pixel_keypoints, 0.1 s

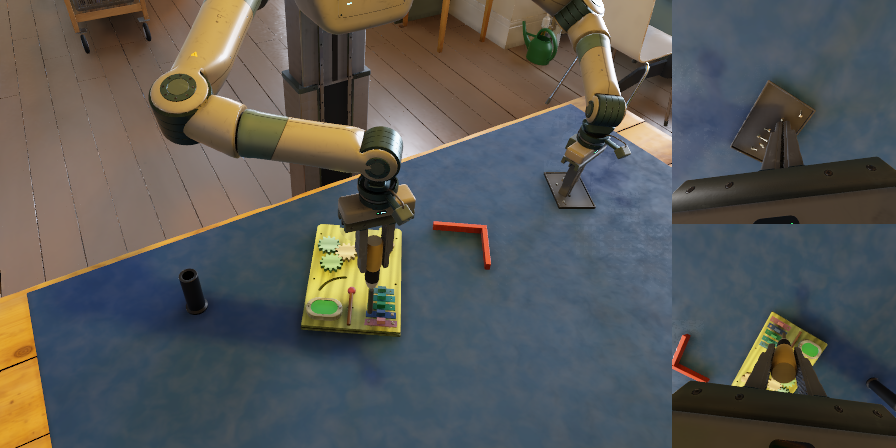R 72 74 1065, 0 72 69, -96 20 -20, 34. L 616 -90 1473, -6 68 74, -75 45 -47, 2. Base. Camera 1736, 0 -72 -69

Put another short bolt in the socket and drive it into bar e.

R539487501541553497531556504 L744398500725450502728447499 B500500500
